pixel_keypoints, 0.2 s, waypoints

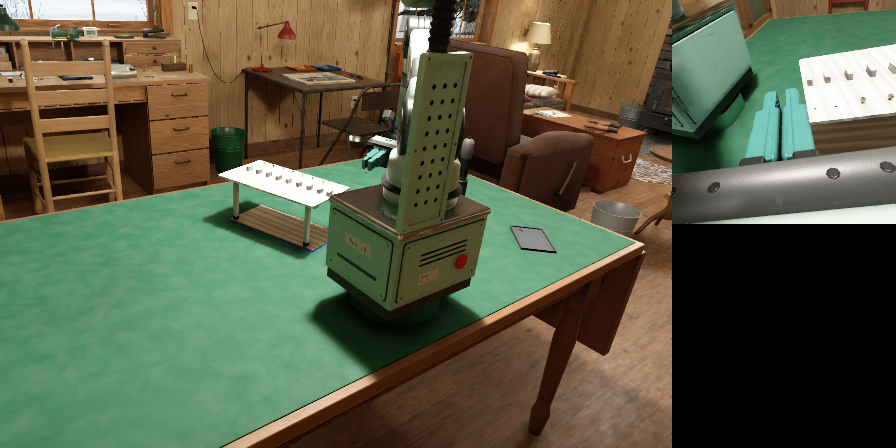R 85 -159 1378, -54 47 -70, -84 -31 44, 6. Camera 1392, 8 -90 -42

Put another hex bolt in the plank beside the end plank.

R535385495516410496510407494
